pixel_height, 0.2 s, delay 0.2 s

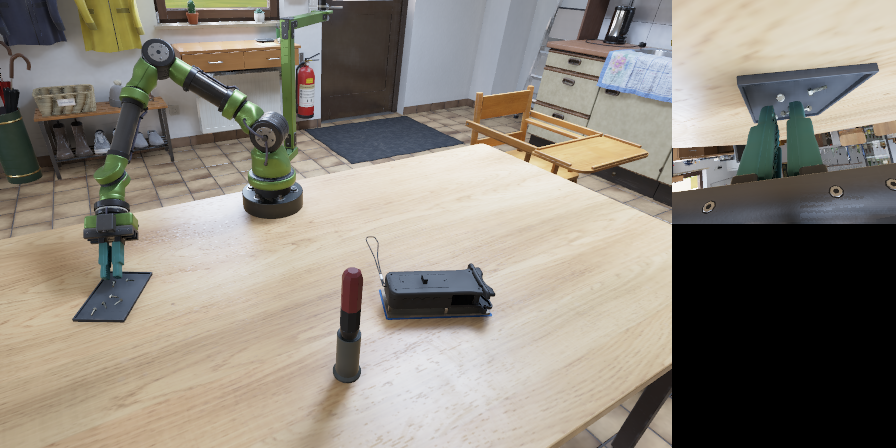R -450 554 700, 17 64 -75, 98 0 22, 12. Camera 584, 2 52 86, 100 -3 0

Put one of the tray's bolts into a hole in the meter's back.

R112275021500500500488
